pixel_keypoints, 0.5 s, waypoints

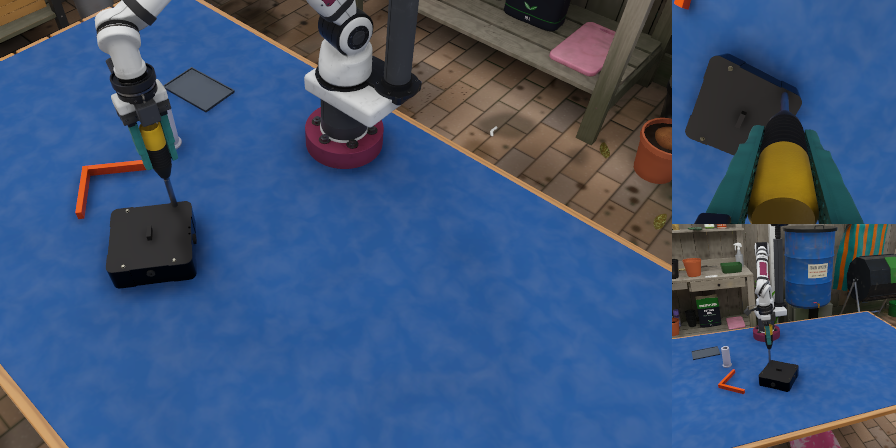R -310 -117 1117, 5 69 73, 86 -40 32, 36. Camera 961, 0 -64 -77

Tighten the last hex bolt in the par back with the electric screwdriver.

R307315500319402505330397495
